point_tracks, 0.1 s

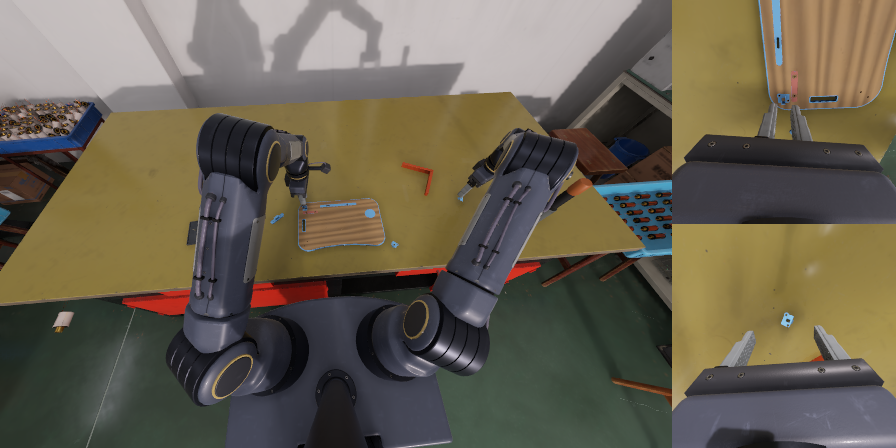R 501 -131 834, -6 42 91, -85 45 -26, 85. L -116 -93 802, 0 51 86, -4 86 -51, 19. Base. Camera 717, 0 -51 -86
0: (491.9, 166.8, 0.725)
1: (479.3, 182.1, 0.848)
2: (459.6, 193.5, 0.820)
10: (297.7, 173.5, 0.699)
11: (301.9, 201.6, 0.792)
12: (303.1, 192.8, 0.812)
base: (0.000, 0.000, 0.000)

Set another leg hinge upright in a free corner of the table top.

0: (490.9, 166.2, 0.731)
1: (477.0, 181.1, 0.855)
2: (463.3, 196.8, 0.817)
10: (297.7, 173.6, 0.699)
11: (301.9, 201.6, 0.792)
12: (303.1, 192.8, 0.812)
